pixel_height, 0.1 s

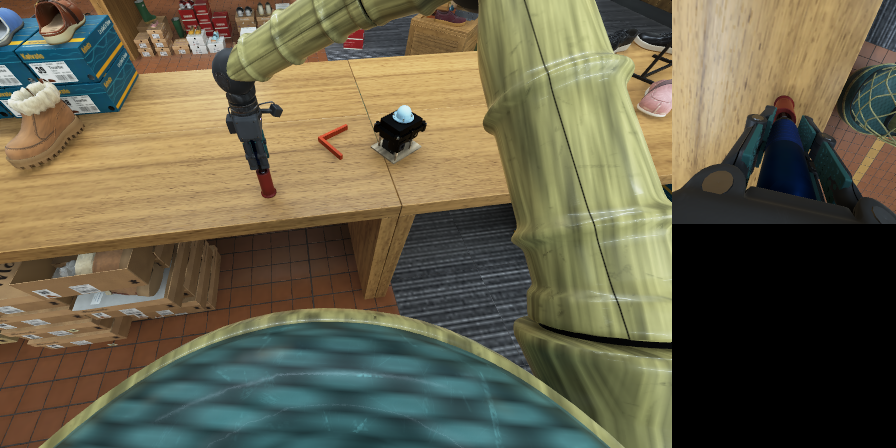R -212 513 598, -1 100 1, 15 1 -99, 32. Base. Camera 655, 0 81 59, 100 0 0

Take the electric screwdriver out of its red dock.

R253143189500500500468 B500500500
